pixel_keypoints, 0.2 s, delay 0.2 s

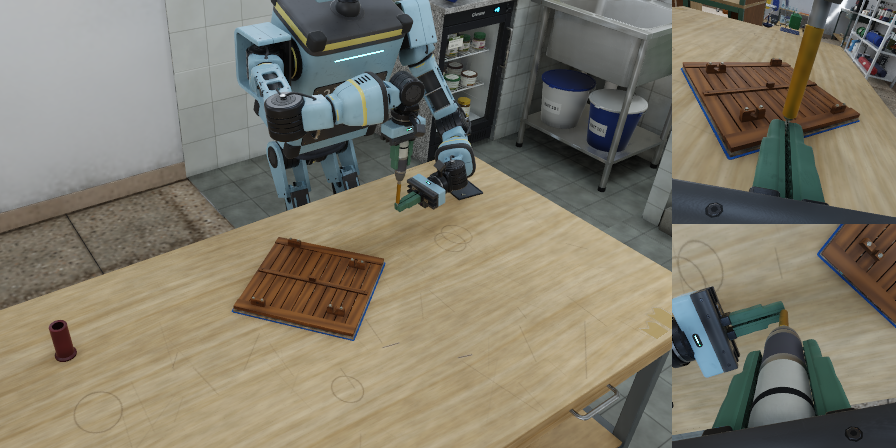R 171 -164 1774, -1 83 56, -82 31 -48, 31. L 178 -50 1859, -80 45 -41, -59 -47 65, 2. Base. Camera 1143, 3 -82 -57

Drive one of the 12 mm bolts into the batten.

R567347501567407497561409505 L594445500561469498564473501 B500500500
